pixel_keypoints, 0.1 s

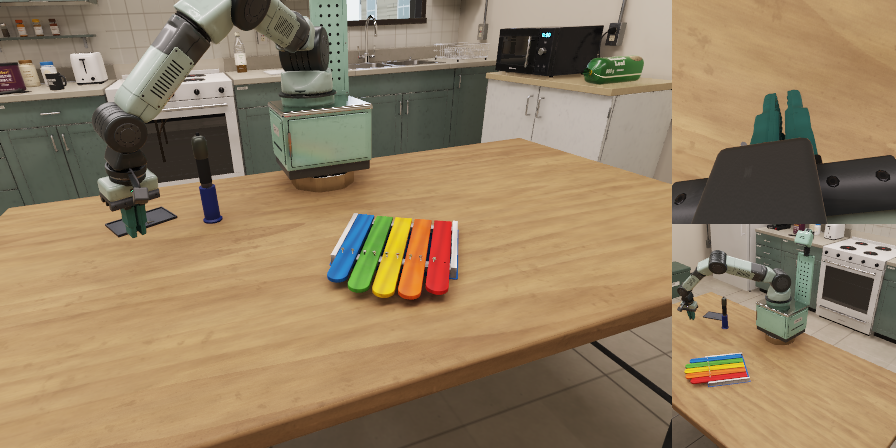R -417 9 853, -15 81 57, 67 -34 66, 8. Camera 431, -4 -90 -43

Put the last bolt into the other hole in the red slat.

R291428506291507506308499509
